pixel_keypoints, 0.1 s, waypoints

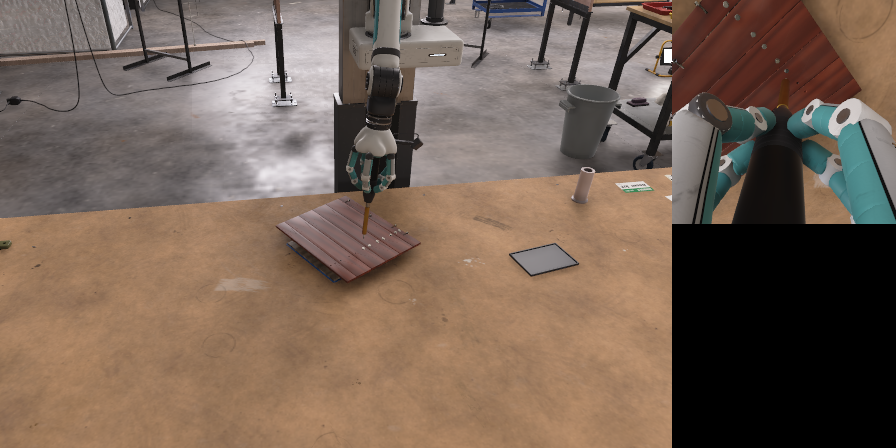R 83 -95 1305, -10 89 45, -82 19 -54, 26, tips 0 -24 145, 18 -7 144, 11 15 144, -14 16 145, -23 -8 145. Base. Camera 864, 0 -83 -56

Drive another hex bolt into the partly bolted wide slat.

R534373491536442487523443500t498524485i480497489m494494496r510475483l538504471 B500501500
